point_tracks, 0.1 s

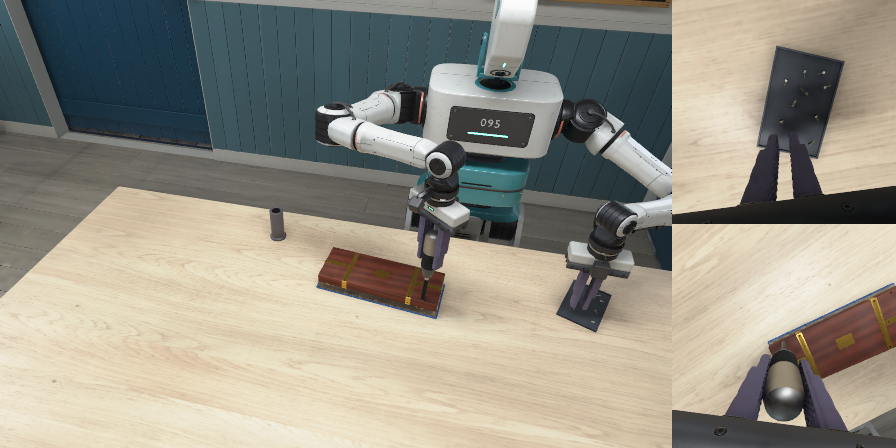R 214 77 1114, 0 78 63, -59 -50 63, 37. L 595 191 1198, 1 78 62, 96 17 -22, 14. Base. Camera 938, 0 -78 -62
0: (435.9, 215.0, 1.039)
1: (438.2, 263.7, 1.096)
2: (420.2, 249.9, 1.132)
10: (594.5, 265.4, 1.123)
11: (586.1, 302.6, 1.195)
12: (571.2, 299.7, 1.202)
base: (0.000, 0.000, 0.000)

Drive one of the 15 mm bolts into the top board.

0: (435.4, 216.7, 1.042)
1: (431.9, 260.6, 1.111)
2: (425.7, 255.8, 1.123)
10: (594.4, 265.5, 1.123)
11: (586.0, 302.7, 1.194)
12: (571.1, 299.9, 1.202)
